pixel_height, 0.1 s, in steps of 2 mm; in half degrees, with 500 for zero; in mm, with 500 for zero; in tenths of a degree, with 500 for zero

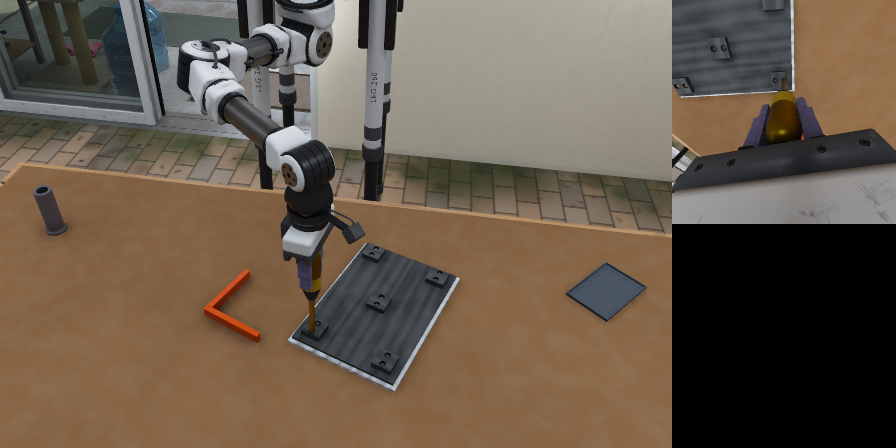R -36 733 737, 0 100 -1, -34 0 -94, 35. Base. Camera 1671, 1 64 77, 100 -1 0

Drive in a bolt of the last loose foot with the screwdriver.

R310276466501499500466 B500500500
